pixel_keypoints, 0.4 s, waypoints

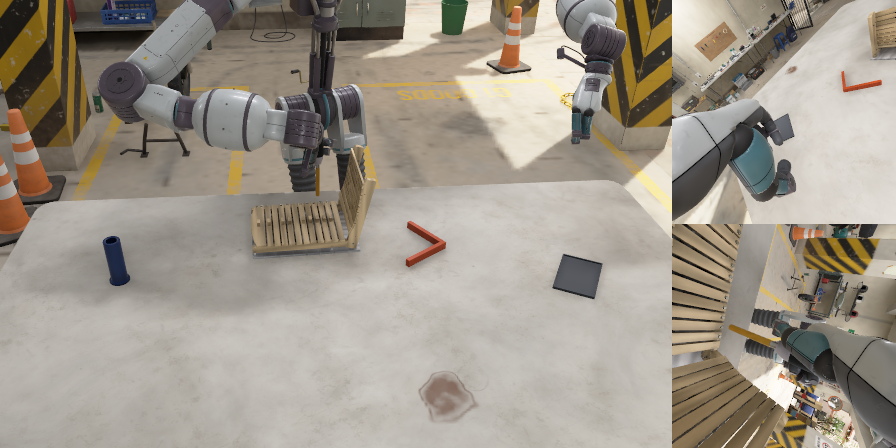R 6 -198 1760, 74 13 66, -63 -23 75, 0, tips 86 116 97, 31 56 100, 7 49 86. L 622 -218 1687, 0 84 54, 32 -51 80, 16, tips 24 -33 133, 26 -84 135, 9 -55 93. Base. Camera 966, 0 -84 -54

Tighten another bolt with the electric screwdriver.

R469380502t497501501i500499494m501502494 L747308500737370498737376502t500500500i500500500m500500500 B500499500
